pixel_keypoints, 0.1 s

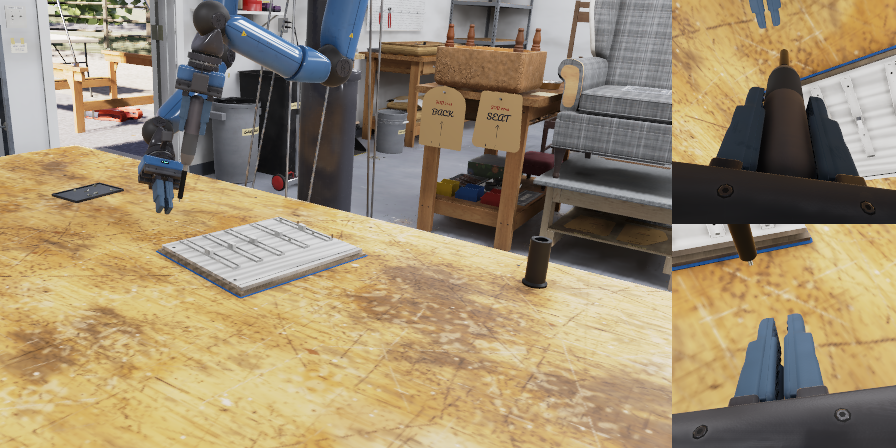R -383 -40 1423, 21 82 -54, -82 -15 -55, 8. L -304 -205 1349, -22 95 22, 96 18 22, 31. Base. Camera 1244, 5 -95 -32

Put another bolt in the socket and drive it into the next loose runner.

R316396508324465521310459516 L374268499370354496360351503 B500500500
